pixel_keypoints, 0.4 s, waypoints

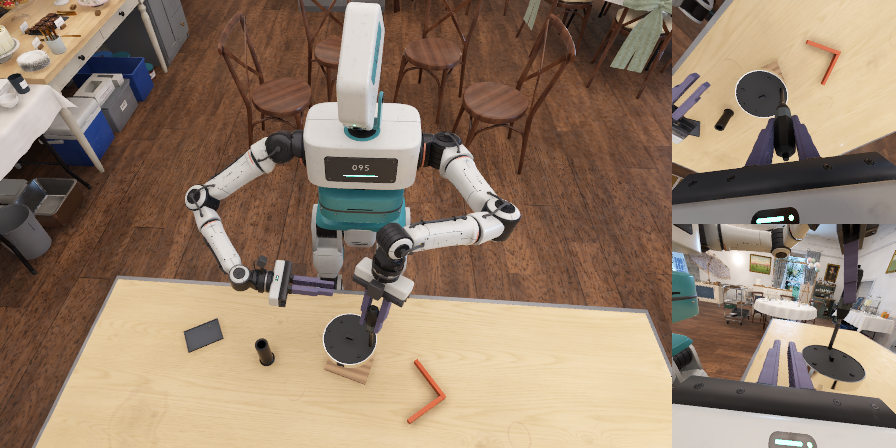R -19 187 1201, 99 12 2, -8 77 -63, 14. L 86 243 1023, -14 80 58, 83 42 -38, 30. Base. Camera 2026, -3 -63 -77

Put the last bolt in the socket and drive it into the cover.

R452588500493587500492602500 L545584477539640485531634474 B500500500
